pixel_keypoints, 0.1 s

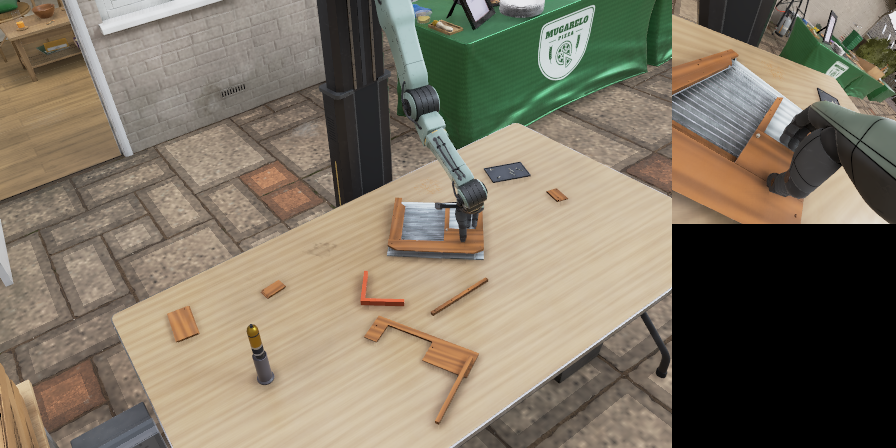R 420 21 1953, 9 80 59, 19 -60 78, 56, tips 19 19 148, 27 95 150, 5 95 150, -16 94 145. Base. Camera 1331, -10 -77 -63

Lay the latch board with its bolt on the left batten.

R627464500625521498626497502t500499500i500500500m500500500r500500500 B500500500
